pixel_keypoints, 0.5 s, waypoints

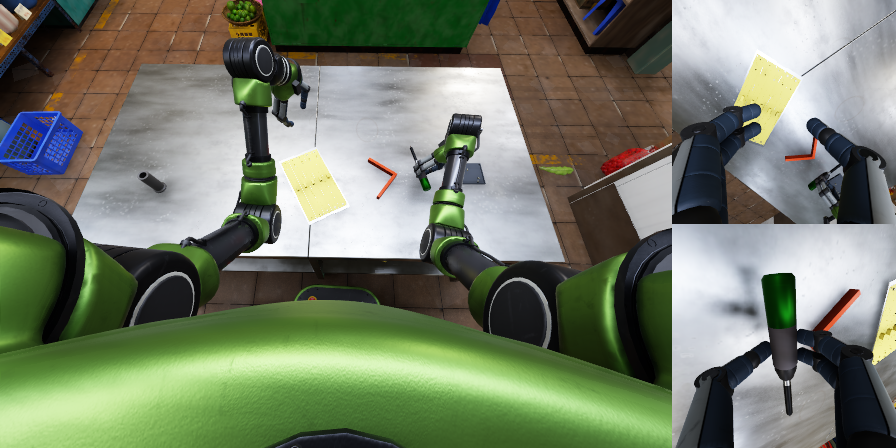R 323 -193 878, -43 36 83, -87 9 -49, 23, tips 0 -20 144, 12 20 146, -12 20 146. L -120 -329 692, 2 21 98, 64 -76 15, 50, tips 0 34 145, 12 -33 147, -12 -33 147. Base. Camera 1576, 0 -36 -93

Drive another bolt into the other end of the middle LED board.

R585397518555414497552410498t500517494i500485495m500485495 L439259532455300526444323527t500499500i500501500m500500500 B500500500
